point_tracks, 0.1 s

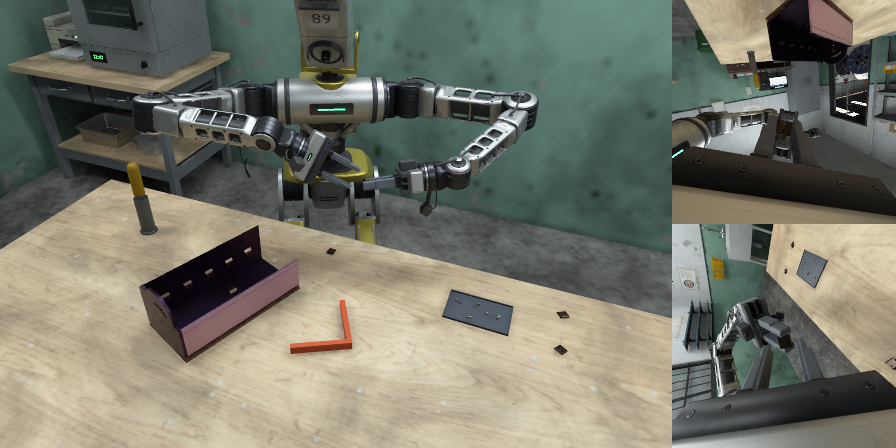R 32 -111 1126, 87 42 25, -47 86 21, 33. L 74 -92 1138, -99 12 4, -1 24 -97, 21. Base. Camera 824, 1 -82 -58
0: (302.4, 151.3, 1.096)
1: (354.4, 164.7, 1.121)
2: (343.4, 185.0, 1.132)
10: (418.2, 176.9, 1.134)
11: (367.2, 184.9, 1.118)
12: (366.2, 182.0, 1.158)
base: (0.000, 0.000, 0.000)

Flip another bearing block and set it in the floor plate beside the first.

0: (303.8, 151.5, 1.098)
1: (355.7, 165.1, 1.121)
2: (344.7, 185.4, 1.132)
10: (418.2, 176.9, 1.134)
11: (367.0, 184.1, 1.128)
12: (366.5, 182.7, 1.148)
